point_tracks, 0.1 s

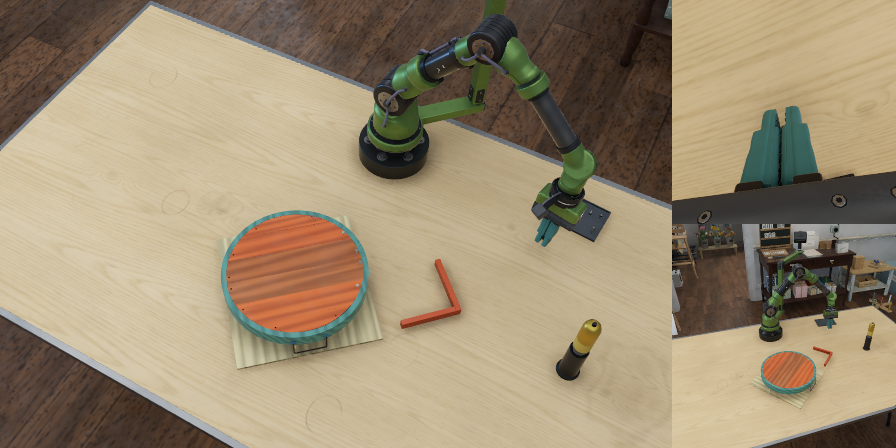R 457 30 1696, -14 68 72, -77 -53 35, 6. Camera 1468, -1 -56 -83
0: (562.4, 198.1, 1.609)
1: (548.2, 239.7, 1.691)
2: (538.0, 233.3, 1.700)

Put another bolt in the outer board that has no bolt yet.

0: (544.6, 202.3, 1.598)
1: (526.3, 245.9, 1.673)
2: (518.5, 240.8, 1.680)
